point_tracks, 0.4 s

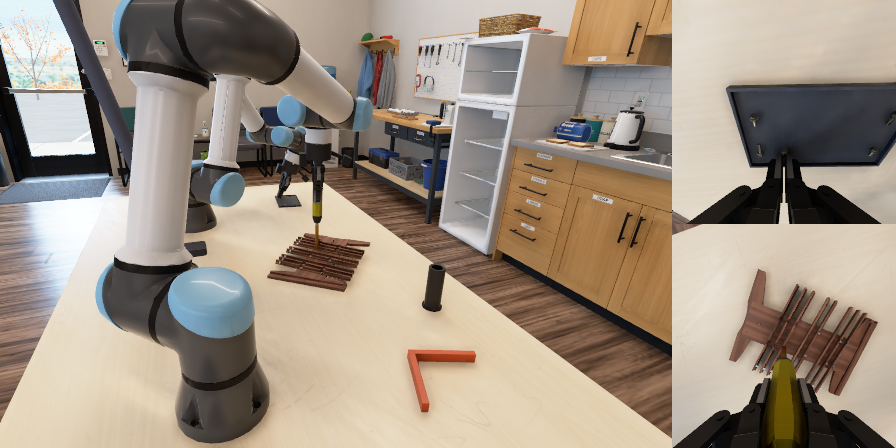R -54 -90 1103, -3 93 36, 9 36 -93, 29. L -243 -135 1642, -39 88 26, 24 37 -90, 2. Camera 521, 3 -93 -37
0: (317.2, 151.5, 1.060)
1: (316.4, 190.1, 1.125)
2: (317.1, 194.9, 1.080)
10: (289.3, 166.7, 1.611)
11: (279.7, 192.7, 1.632)
12: (279.2, 191.3, 1.652)

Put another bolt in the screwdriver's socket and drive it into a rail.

0: (317.0, 153.3, 1.061)
1: (316.4, 192.1, 1.123)
2: (317.0, 196.0, 1.087)
10: (289.7, 165.6, 1.610)
11: (280.1, 191.6, 1.632)
12: (279.6, 190.3, 1.650)
